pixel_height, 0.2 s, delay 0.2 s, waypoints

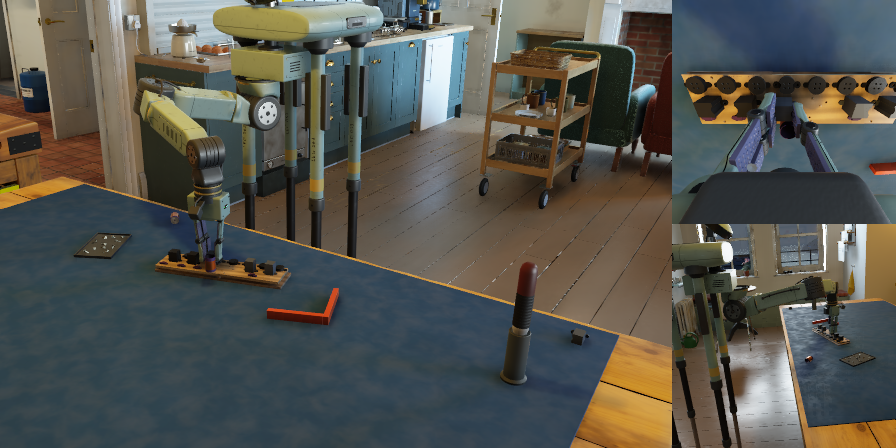R -281 653 1438, 1 100 0, 97 -1 -25, 20. Base. Camera 707, 1 37 93, 100 -2 0

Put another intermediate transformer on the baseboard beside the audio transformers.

R211253049501500502492 B500500500
